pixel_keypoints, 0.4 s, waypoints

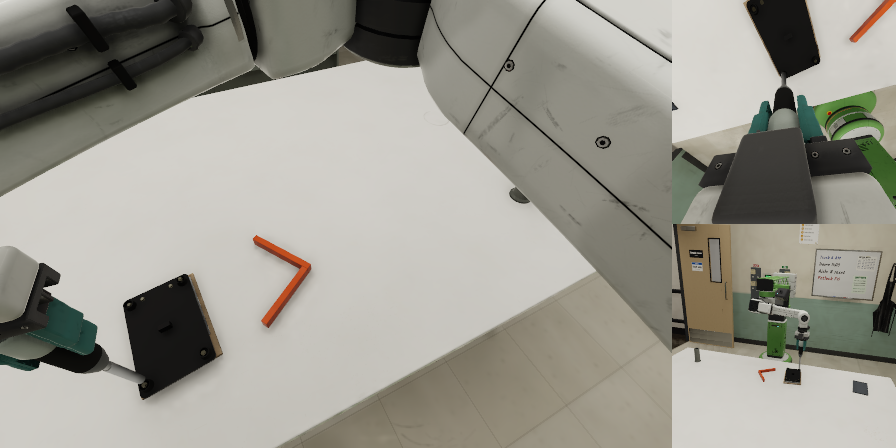R -272 117 288, 0 61 79, 95 -24 19, 37. Base. Head -25 52. Camera 503, 0 -62 -79

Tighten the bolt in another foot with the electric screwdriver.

R113612499210693511234682486 B500500500 E504503
